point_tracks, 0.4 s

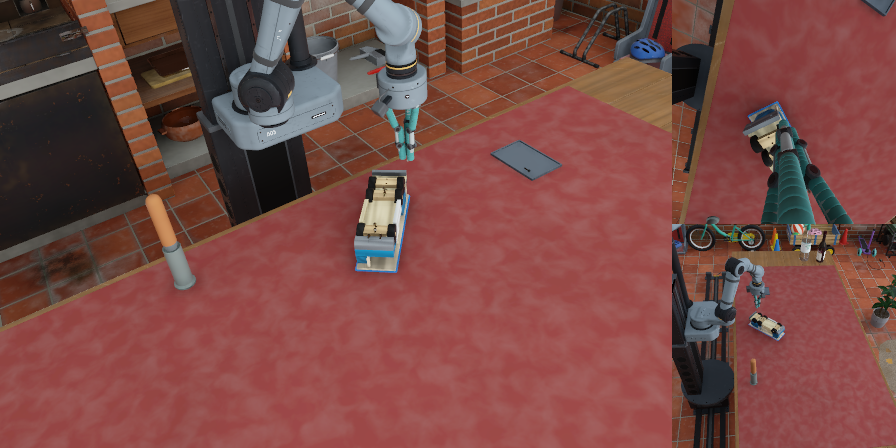R 161 -159 1396, 13 77 63, 99 -16 -1, 6. Base. Camera 906, -13 -77 -63
0: (403.1, 105.1, 1.321)
1: (400.7, 153.3, 1.396)
2: (411.9, 151.5, 1.396)
base: (0.000, 0.000, 0.000)

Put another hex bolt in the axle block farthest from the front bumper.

0: (381.3, 121.7, 1.309)
1: (381.2, 169.3, 1.384)
2: (389.9, 167.4, 1.385)
